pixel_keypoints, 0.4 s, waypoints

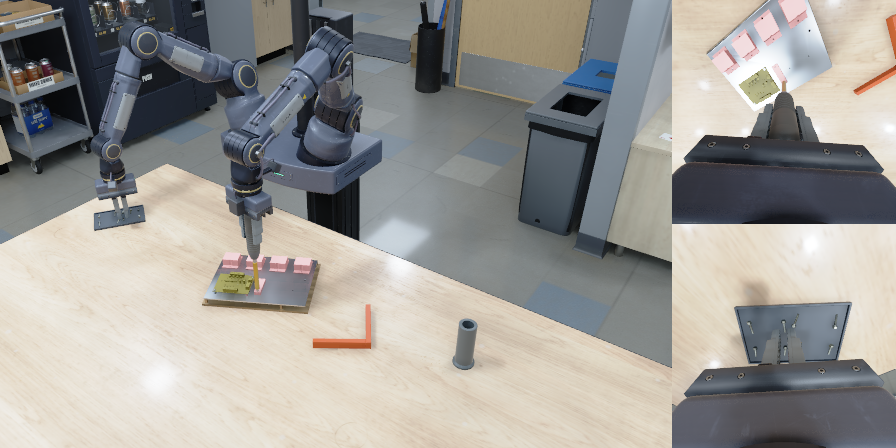R -644 -30 1887, 2 83 55, -93 22 -29, 9. L -196 26 1449, 0 84 54, 72 38 -58, 31. Base. Camera 1007, -2 -84 -54

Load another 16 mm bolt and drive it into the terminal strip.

R279432500291483499284485501 L412448500418518506412512493 B500500500
